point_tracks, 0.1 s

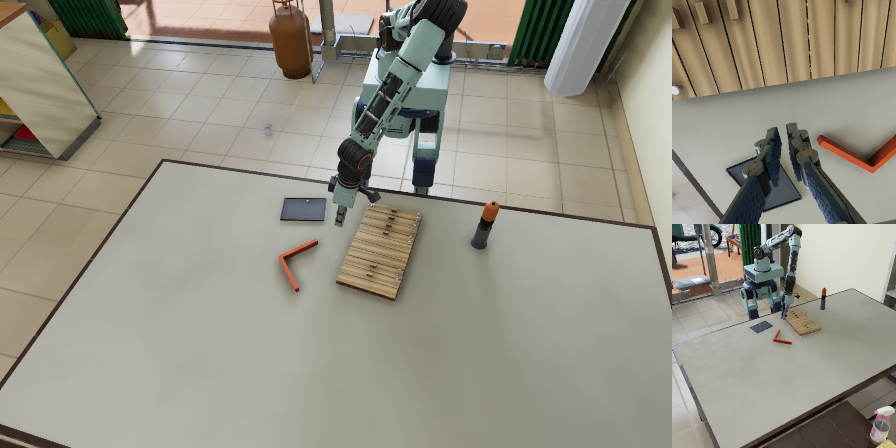R 13 -16 1197, -12 56 82, -25 78 -57, 11. Base. Camera 1025, -8 -60 -80
0: (344.9, 193.2, 1.098)
1: (340.6, 213.8, 1.205)
2: (338.1, 221.7, 1.188)
base: (0.000, 0.000, 0.000)

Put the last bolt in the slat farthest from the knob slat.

0: (337.6, 186.2, 1.121)
1: (332.0, 204.3, 1.232)
2: (327.8, 211.6, 1.216)
